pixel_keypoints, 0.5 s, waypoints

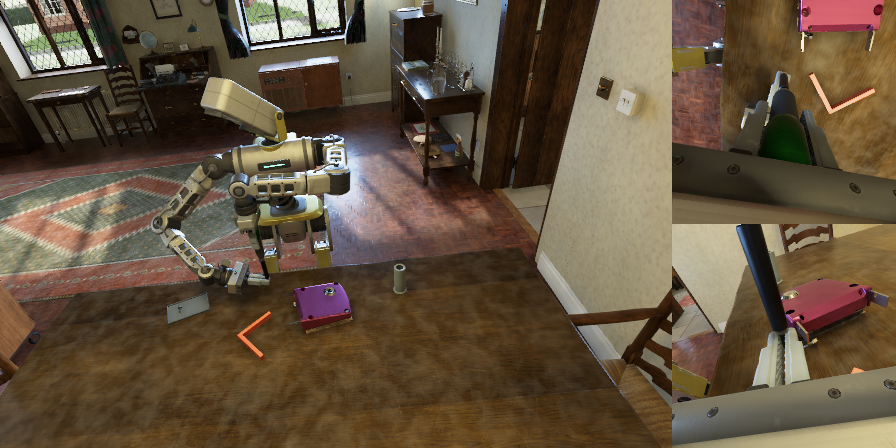R -246 200 1325, 99 10 0, -6 58 -81, 5. L -258 58 1225, 12 81 57, 2 57 -82, 34. Base. Camera 987, -11 -82 -57

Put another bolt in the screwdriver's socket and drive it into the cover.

R396577499430579496429584502 L411479500419531503422519497 B500500500
